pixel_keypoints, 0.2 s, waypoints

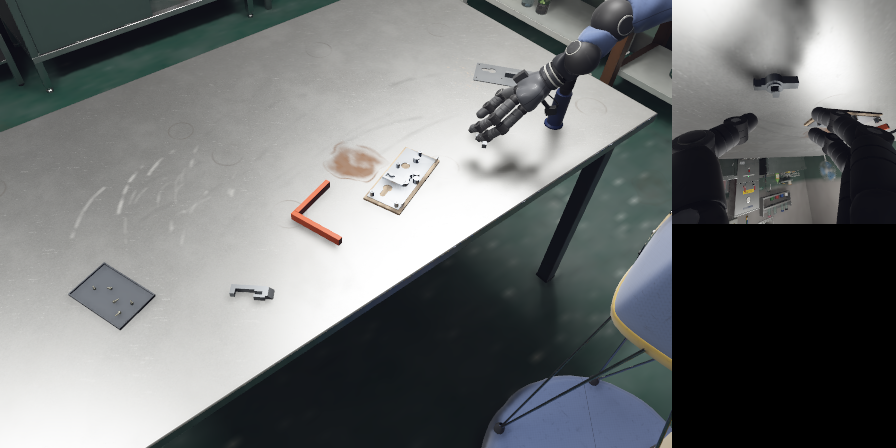R 358 -251 1446, -67 43 60, -26 62 -74, 69, tips 0 -47 176, 15 46 178, -15 45 178. Base. Camera 997, 0 -65 -76

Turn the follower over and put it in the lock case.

R695319513650335508647363504t500500500i500500500m500501500 B500500500
